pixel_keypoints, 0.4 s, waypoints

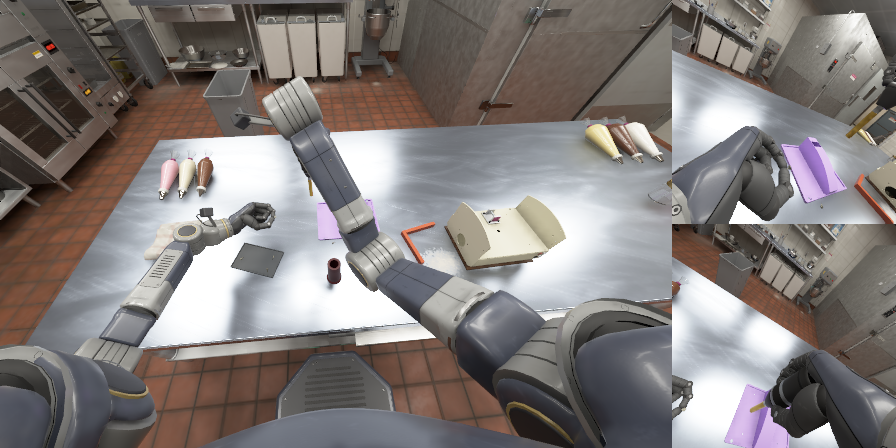R -72 -154 566, -2 54 84, 8 -84 53, 26, tips 15 27 124, 23 68 125, 7 69 125, -10 43 56, -22 42 51. L -190 -16 711, 94 20 29, 1 81 -59, 0, tips 18 -40 106, 19 -53 108, 6 -44 64, -10 -42 58, -21 -41 52. Base. Camera 673, 0 -59 -80

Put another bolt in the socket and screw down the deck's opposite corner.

R462343498467415505469403491t503529489i498486495m499486495r500499501l500500500 L427482527465475491464467491t500498498i501503498r500501500l500500500 B500500500
